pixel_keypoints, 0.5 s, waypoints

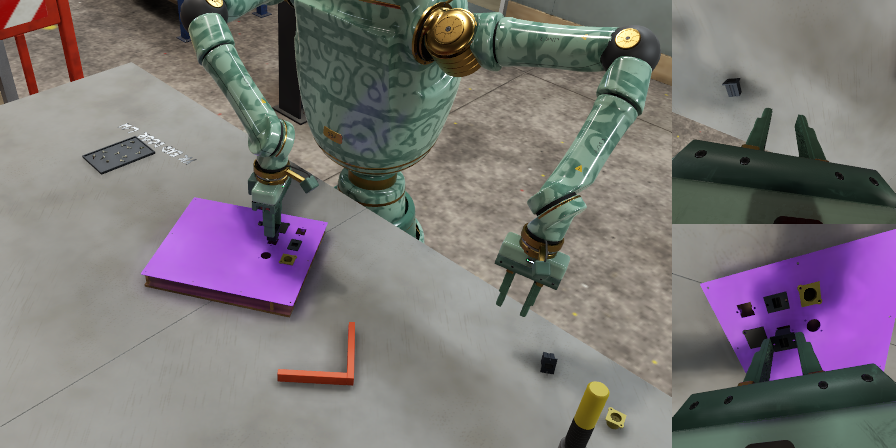R -130 2 1426, -4 78 63, -24 60 -76, 32. L 315 141 1234, -20 83 53, -88 -39 28, 34. Base. Camera 972, 4 -78 -63

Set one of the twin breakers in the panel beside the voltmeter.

R435428500438496491435504509 L733564496703650483730657490
